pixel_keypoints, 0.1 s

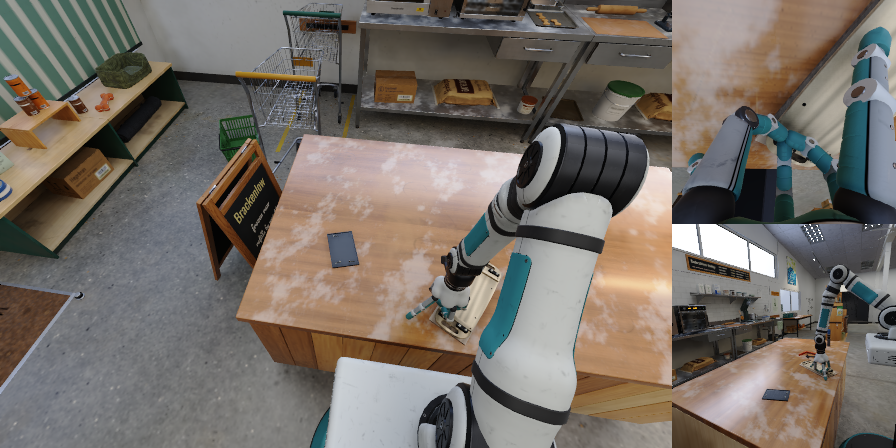R 331 259 910, 5 67 74, 55 60 -58, 0, tips 0 -7 132, 108 -35 134, 5 5 133, -5 8 133, -109 -35 133. Base. Camera 900, 0 -62 -78

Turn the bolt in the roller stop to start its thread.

R614594500603619501606627500t500501499i501500499m499500499r500499500l499499499 B500500500
